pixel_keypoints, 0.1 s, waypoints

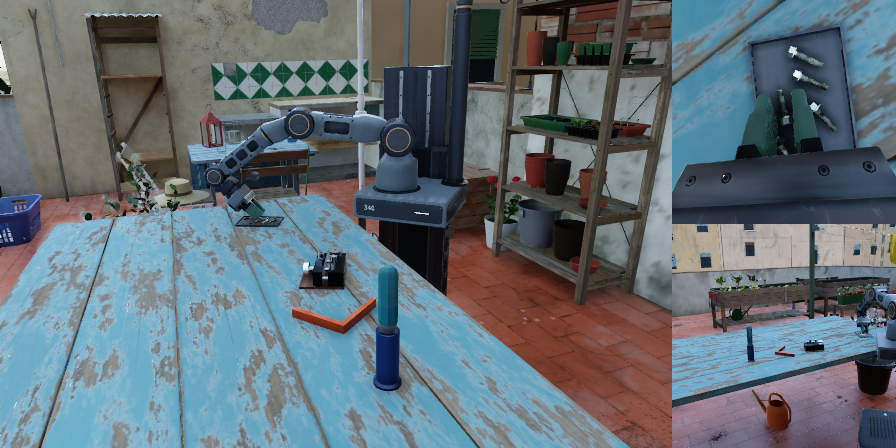R -268 -37 1641, 72 68 15, -12 33 -94, 18. Base. Camera 1277, -3 -95 -32

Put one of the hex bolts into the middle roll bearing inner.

R396448501423482501420487501 B500500500
